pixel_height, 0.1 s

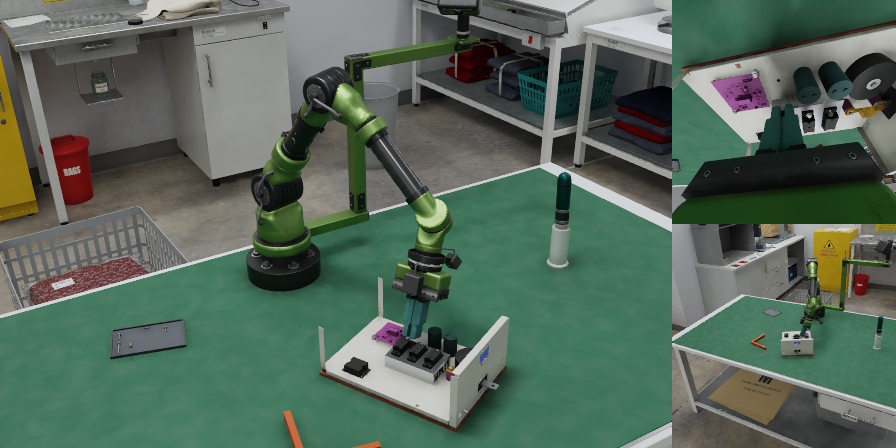R 109 843 1184, -20 94 -28, 81 0 -58, 5. Camera 905, -2 46 89, 100 4 0

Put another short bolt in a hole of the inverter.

R412329061500500500502
